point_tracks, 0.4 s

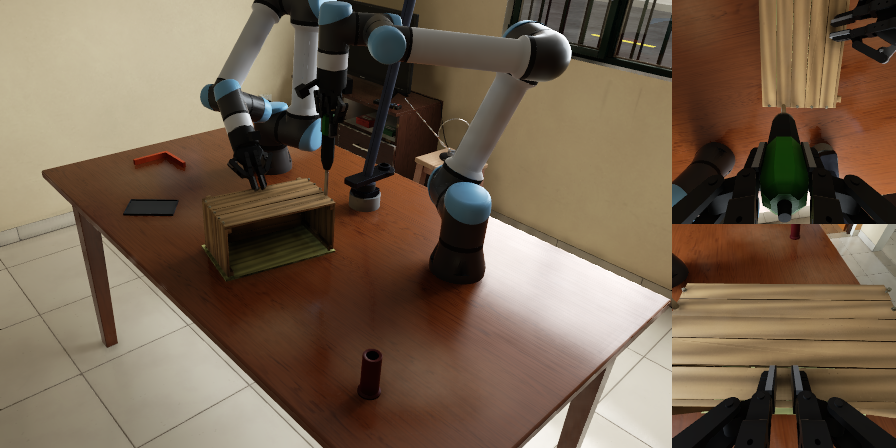R -213 -116 1598, 33 93 -18, -86 22 -47, 14. L -18 -252 1503, -6 87 49, -51 -44 73, 33. Camera 1638, 4 -87 -49
0: (243.2, 140.4, 1.619)
1: (262.4, 179.1, 1.606)
2: (250.8, 181.4, 1.590)
10: (330.6, 78.1, 1.445)
11: (322.9, 121.4, 1.523)
12: (333.3, 128.0, 1.484)

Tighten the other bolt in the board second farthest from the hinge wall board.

0: (243.3, 141.0, 1.620)
1: (262.5, 179.7, 1.607)
2: (250.9, 182.1, 1.591)
10: (330.4, 79.6, 1.447)
11: (323.9, 123.3, 1.521)
12: (332.3, 128.7, 1.490)
